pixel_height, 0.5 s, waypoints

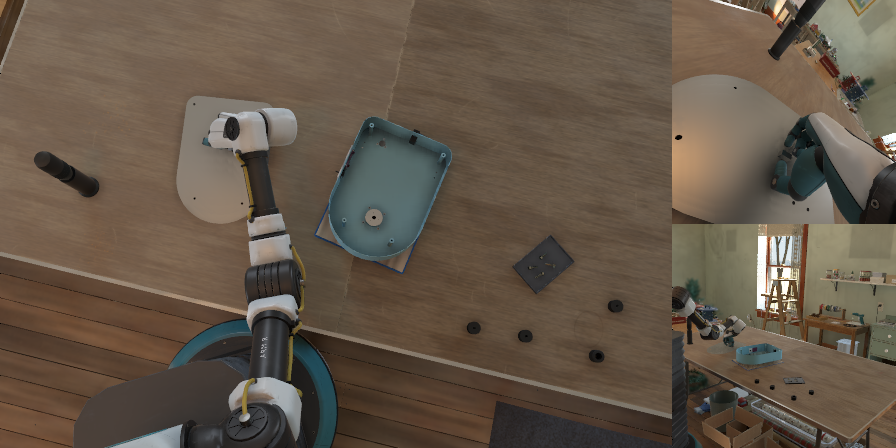R -238 1244 419, -8 99 11, -99 -9 14, 13, tips 17 27 107, 17 67 108, 6 43 74, -10 40 66, -22 39 60. Base. Camera 1259, 0 98 19, 100 0 0

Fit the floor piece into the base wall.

R229147015500500500489t500506500i501489500m500500500r500500500l500500500 B500500500
